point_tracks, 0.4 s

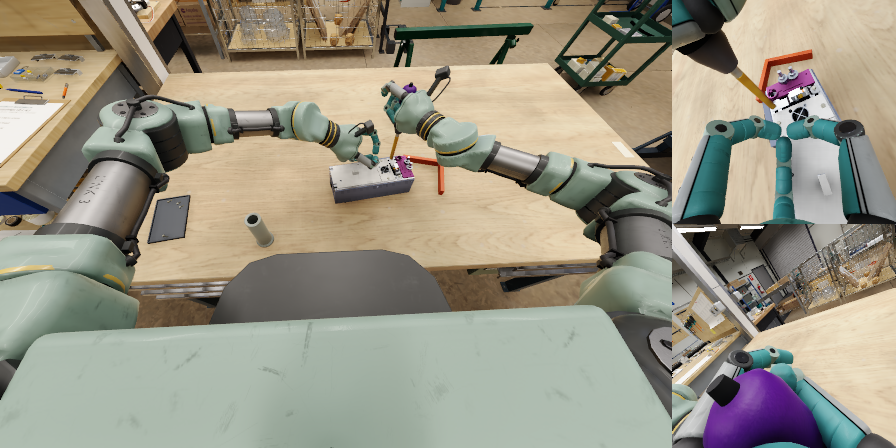R 120 -335 566, -54 -72 43, 40 22 89, 12, tips 0 3 136, -14 -8 57, 19 -12 85. L 112 -191 637, 80 15 59, 24 81 -54, 8, tips 0 12 133, 10 -6 133, -10 -6 133. Base. Camera 564, 0 -49 -87
0: (415.7, 115.0, 0.515)
1: (381.3, 85.5, 0.552)
2: (383.9, 94.9, 0.580)
3: (0.000, 0.003, 0.136)
4: (-0.014, -0.008, 0.057)
5: (0.019, -0.012, 0.085)
10: (341.6, 140.1, 0.567)
11: (376.1, 159.0, 0.630)
12: (372.9, 152.6, 0.645)
13: (0.000, 0.012, 0.133)
14: (0.010, -0.006, 0.133)
15: (-0.010, -0.006, 0.133)
base: (0.000, 0.000, 0.000)

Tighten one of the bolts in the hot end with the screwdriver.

0: (415.2, 116.9, 0.518)
1: (381.6, 89.0, 0.560)
2: (383.2, 94.8, 0.578)
3: (0.000, 0.006, 0.135)
4: (0.013, 0.012, 0.021)
5: (-0.023, 0.002, 0.021)
10: (341.7, 140.1, 0.567)
11: (376.2, 159.0, 0.630)
12: (372.9, 152.6, 0.645)
